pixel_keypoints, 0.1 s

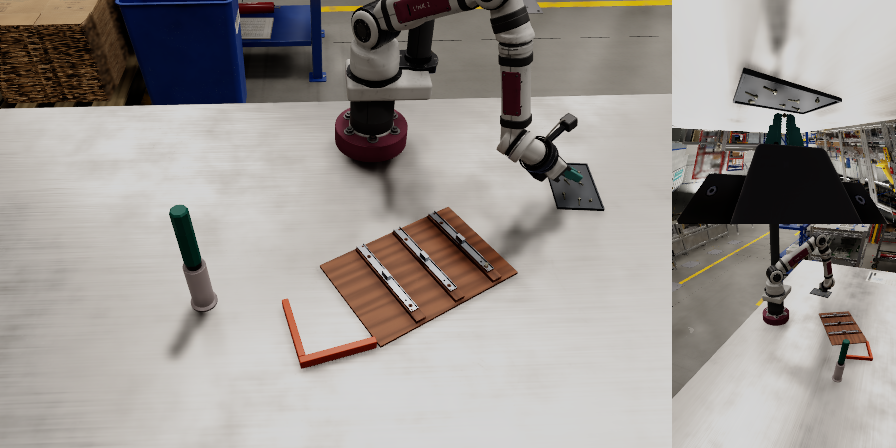R 505 -105 1198, 72 18 67, -38 -70 60, 6. Camera 1591, 0 -70 -72

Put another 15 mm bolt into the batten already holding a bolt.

R698388501715415519709405513
